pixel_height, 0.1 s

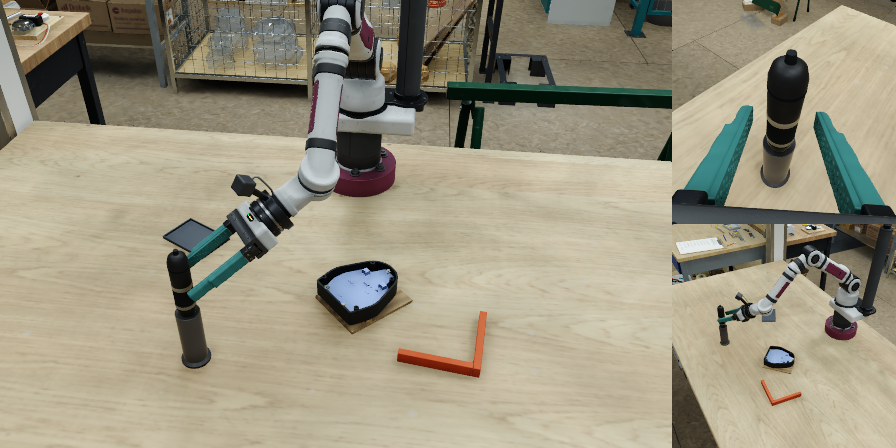R -219 629 708, -78 48 -41, -47 -1 88, 56. Camera 795, 0 60 80, 100 0 0

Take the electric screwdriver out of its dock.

R179282164500500500500
